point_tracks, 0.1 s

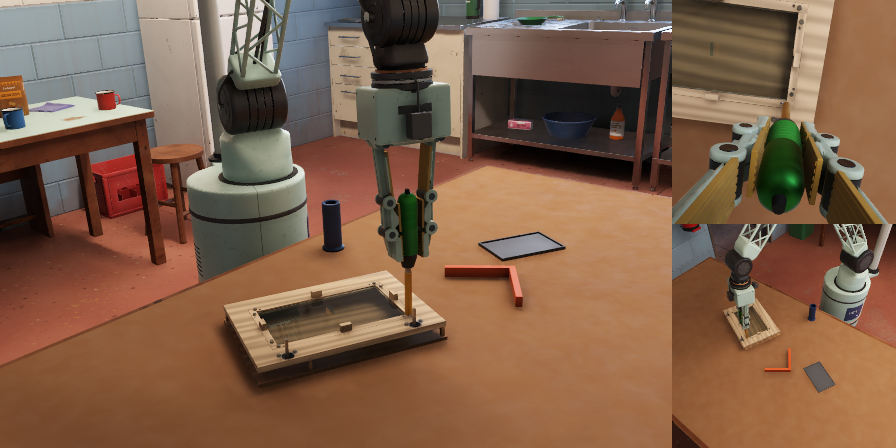R 112 28 1087, 6 96 28, 93 -16 32, 31. Base. Camera 574, -5 -94 -35
0: (404.1, 165.2, 1.053)
1: (392.2, 243.9, 1.078)
2: (421.7, 238.5, 1.095)
base: (0.000, 0.000, 0.000)

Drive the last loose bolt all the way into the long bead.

0: (404.2, 167.6, 1.054)
1: (395.6, 245.5, 1.081)
2: (418.9, 241.1, 1.094)
